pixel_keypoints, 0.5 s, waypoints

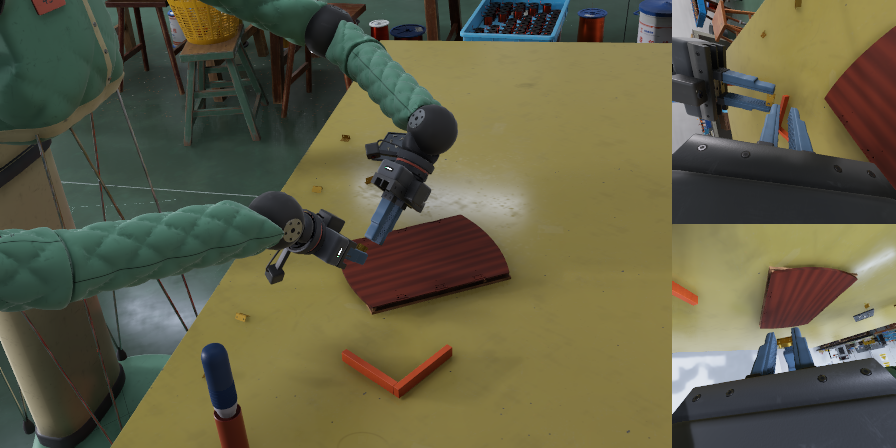R 30 50 1300, 58 26 77, -66 -39 64, 22. L 69 19 1325, -47 88 -4, 55 33 77, 13. Camera 1655, -9 -84 -54

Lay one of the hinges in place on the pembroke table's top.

R479525511525552515517545505 L571425500544520500534510500
